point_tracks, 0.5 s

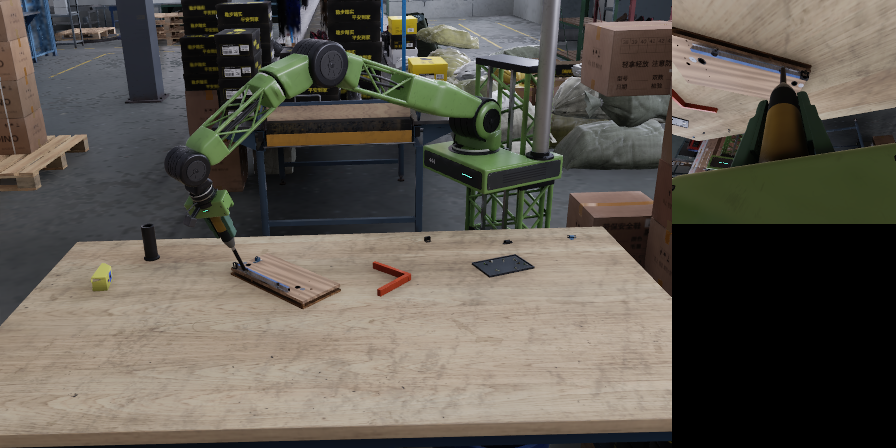R -295 31 1840, 31 72 62, -93 8 36, 34. Base. Camera 845, -3 -93 -37
0: (207.1, 201.5, 1.766)
1: (234.6, 233.6, 1.831)
2: (217.3, 235.2, 1.850)
base: (0.000, 0.000, 0.000)

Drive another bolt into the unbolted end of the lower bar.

0: (225.0, 189.3, 1.790)
1: (249.3, 223.4, 1.850)
2: (234.8, 226.5, 1.861)
